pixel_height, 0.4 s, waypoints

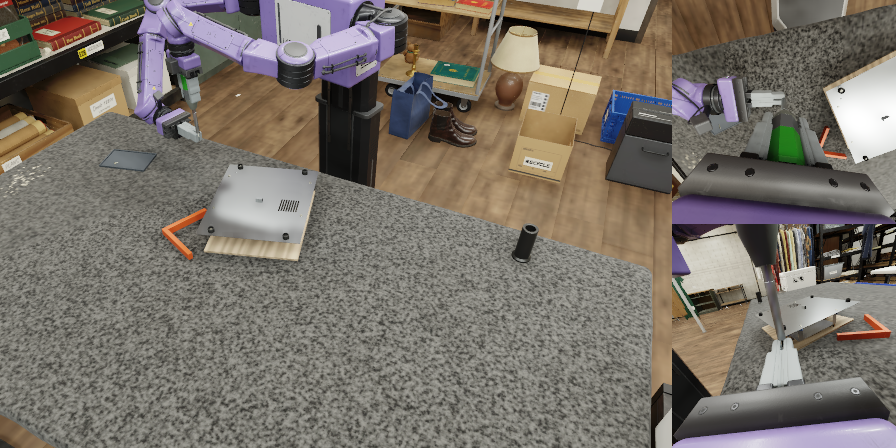R -404 800 1331, 80 10 -59, -59 0 -81, 3. L -396 665 1323, 1 100 1, 68 0 -73, 33. Base. Camera 919, 1 65 76, 100 -1 0

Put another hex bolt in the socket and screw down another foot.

R195135119500500500515 L190094256500500500490 B500500500
